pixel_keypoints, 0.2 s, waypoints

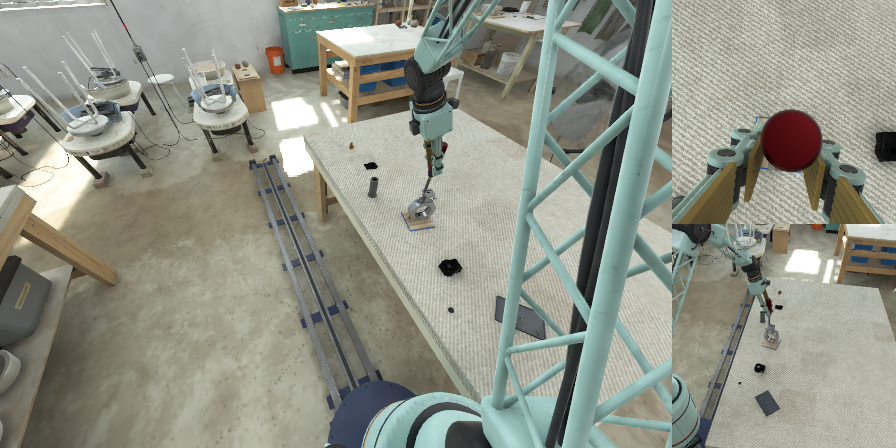R 357 -211 851, 37 55 75, 15 76 -63, 35. Base. Head 12 50. Camera 820, 0 -64 -77

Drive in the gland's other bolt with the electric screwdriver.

R594373506594409500599419511 B500500500 E498501
